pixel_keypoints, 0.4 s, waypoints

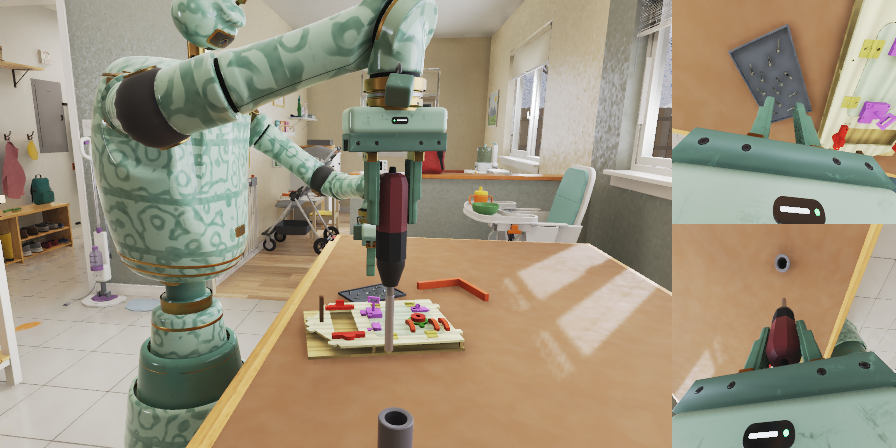R 66 -12 520, 0 98 20, -99 4 -16, 34. L 87 113 1105, -1 98 20, -7 20 -98, 28. Base. Camera 410, 0 -98 -20

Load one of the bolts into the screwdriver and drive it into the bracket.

R545332682559463672528463680 L531520495526592507533587485 B500500500
